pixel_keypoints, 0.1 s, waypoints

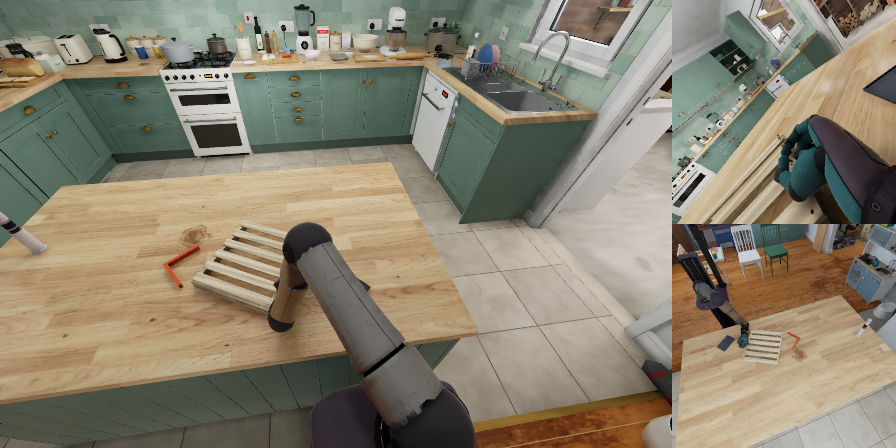R -154 117 942, -45 -54 71, 89 -34 31, 0, tips 18 38 106, 19 53 108, 7 44 69, -10 41 62, -21 40 56. Base. Camera 807, 0 -71 -71

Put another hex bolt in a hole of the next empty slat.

R468580502t500501499i500499499m500500500r500500501l501500501 B500500500
